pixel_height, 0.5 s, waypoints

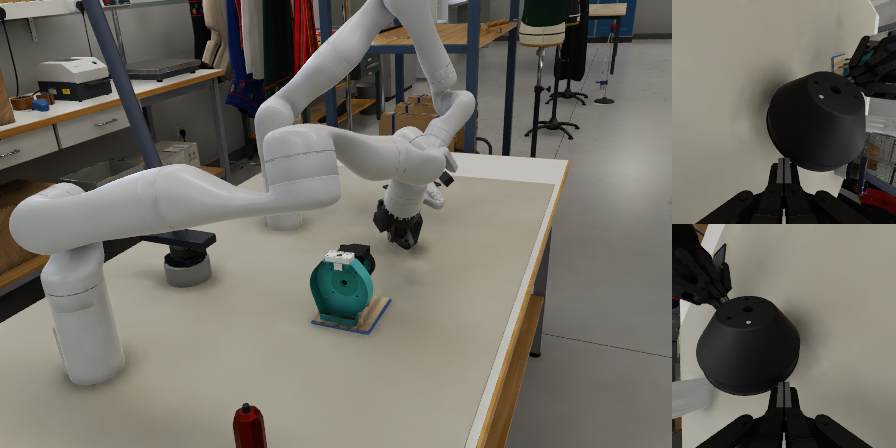R 96 530 1163, -8 77 64, 44 60 -67, 0. L 129 531 1335, -52 67 -53, -43 -74 -51, 0. Camera 605, -2 39 92, 100 6 0

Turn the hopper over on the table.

R385229083500521536501 L393201083519482534500
